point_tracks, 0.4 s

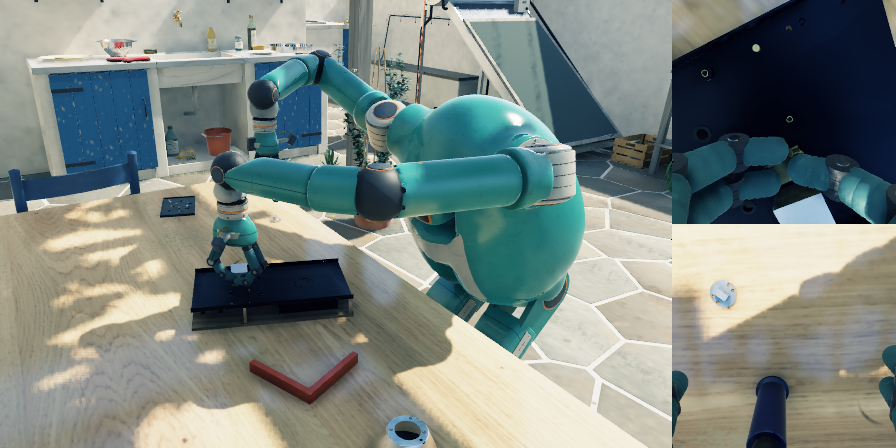R -177 -96 1379, -1 92 40, 52 34 -78, 126, tips 0 -75 146, 12 74 147, -12 74 147. L -198 118 1085, -1 92 39, -96 -12 27, 2, tips 0 11 130, 12 -6 130, -12 -9 131. Base. Camera 590, 1 -92 -39
0: (264.0, 140.0, 1.332)
1: (254.5, 177.8, 1.437)
2: (278.4, 194.3, 1.322)
3: (0.000, -0.075, 0.146)
4: (0.012, 0.074, 0.147)
5: (-0.012, 0.074, 0.147)
10: (233.3, 226.6, 1.039)
11: (232.1, 280.5, 1.088)
12: (241.8, 282.1, 1.082)
13: (0.000, 0.011, 0.130)
14: (0.012, -0.006, 0.130)
15: (-0.012, -0.009, 0.131)
base: (0.000, 0.000, 0.000)

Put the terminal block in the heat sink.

0: (264.2, 140.0, 1.332)
1: (254.5, 177.8, 1.436)
2: (278.4, 194.4, 1.322)
10: (236.7, 226.7, 1.040)
11: (233.0, 280.7, 1.087)
12: (241.9, 282.6, 1.082)
13: (0.000, 0.009, 0.129)
15: (-0.012, -0.006, 0.130)
